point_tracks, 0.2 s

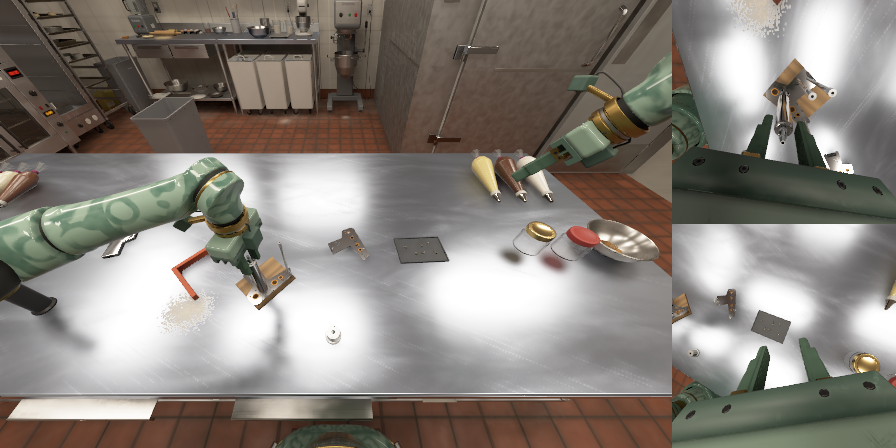R 395 -110 467, -32 36 87, 80 -40 46, 42. L -192 86 504, 1 69 73, 21 -71 67, 32. Base. Head 0 46. Camera 570, 0 -69 -72
0: (603.2, 127.9, 0.362)
1: (518.3, 174.6, 0.453)
2: (530.5, 166.1, 0.481)
10: (231.3, 225.0, 0.416)
11: (254.8, 252.1, 0.521)
12: (244.0, 271.2, 0.486)
base: (0.000, 0.000, 0.000)
head: (0.000, 0.807)

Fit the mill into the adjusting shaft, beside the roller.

0: (603.3, 127.9, 0.362)
1: (518.3, 174.6, 0.453)
2: (530.5, 166.1, 0.481)
10: (225.5, 213.4, 0.394)
11: (251.2, 244.1, 0.499)
12: (239.7, 263.5, 0.464)
head: (-0.002, 0.808)
